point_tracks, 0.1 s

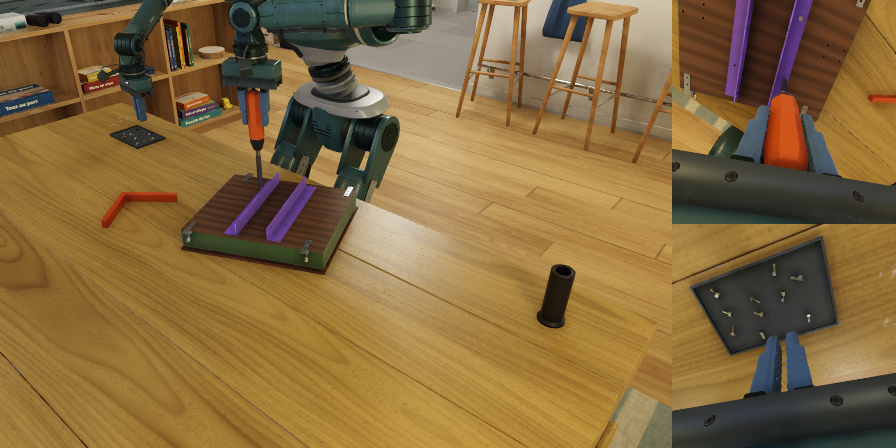R -577 -320 1672, 0 85 52, -69 -38 62, 7. L -168 -220 1176, -1 85 53, -98 -12 19, 30. Base. Camera 661, 0 -85 -52
0: (133.0, 75.1, 1.609)
1: (142.8, 116.4, 1.663)
2: (138.4, 114.0, 1.680)
10: (250.4, 60.2, 1.113)
11: (243.1, 116.7, 1.181)
12: (266.1, 118.9, 1.172)
base: (0.000, 0.000, 0.000)

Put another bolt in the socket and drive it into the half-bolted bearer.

0: (133.0, 75.1, 1.609)
1: (142.9, 116.4, 1.663)
2: (138.3, 113.9, 1.681)
10: (251.2, 62.9, 1.118)
11: (250.6, 119.7, 1.183)
12: (260.1, 120.6, 1.179)
